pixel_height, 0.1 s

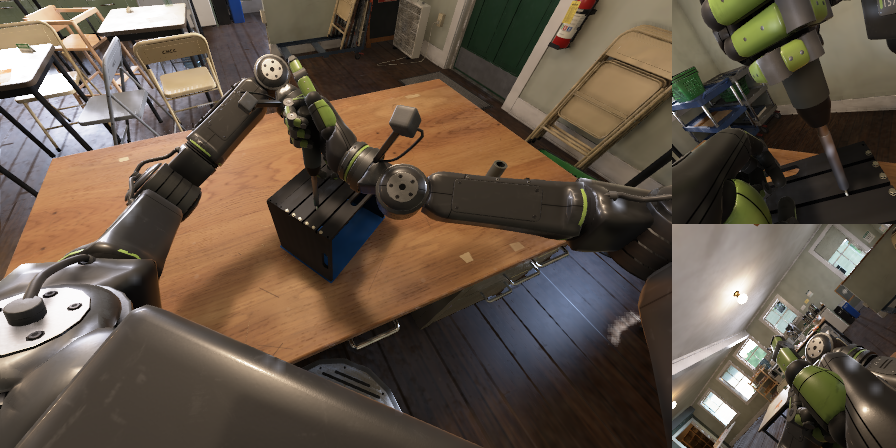R -102 198 337, -99 -10 2, 3 -16 99, 0, tips 64 95 80, 22 34 63, 6 32 58, -12 29 54, -28 42 70. L -13 375 391, 13 93 -36, -88 27 39, 3, tips 18 -34 107, 18 -60 108, 7 -43 74, -10 -40 66, -21 -39 60. Base. Camera 608, 0 81 59, 100 0 0

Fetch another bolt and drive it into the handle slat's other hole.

R264112424501496500500t500500500i500502499m500504498r500503496l500500498 L333189234501499499500t500500500i501501501m500500499l500500499 B500500500
